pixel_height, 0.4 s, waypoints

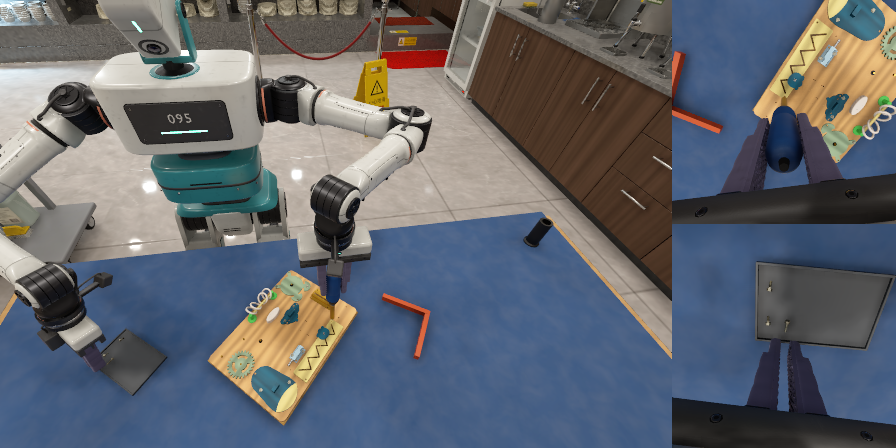R -528 727 233, -11 98 -18, 86 0 -52, 10. L 8 571 341, 0 100 0, -99 1 -16, 32. Base. Camera 768, 2 73 68, 100 -2 0

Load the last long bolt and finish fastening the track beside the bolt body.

R101360028500502499501 L332288193500500500491 B500500500
